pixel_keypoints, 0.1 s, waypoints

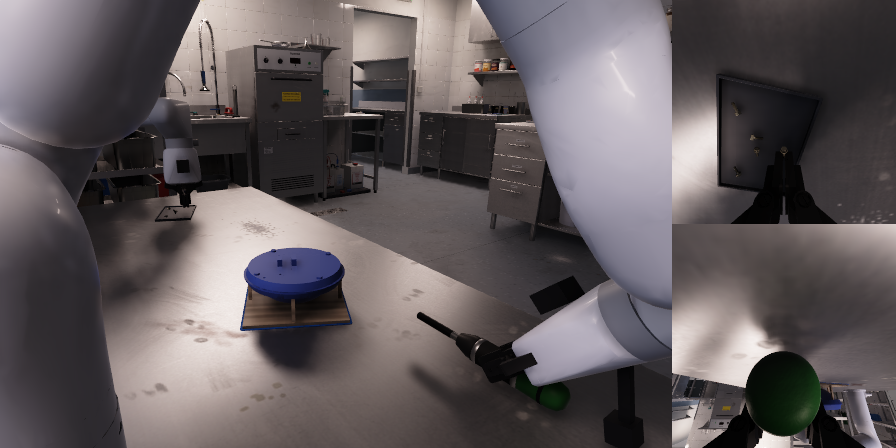R 208 162 487, -40 50 77, -83 16 -53, 33. L -451 -75 1218, 2 98 21, 91 -11 40, 2. Camera 343, 1 -95 -30

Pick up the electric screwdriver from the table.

R759608486674658471664665507 L346394485352455483348456487
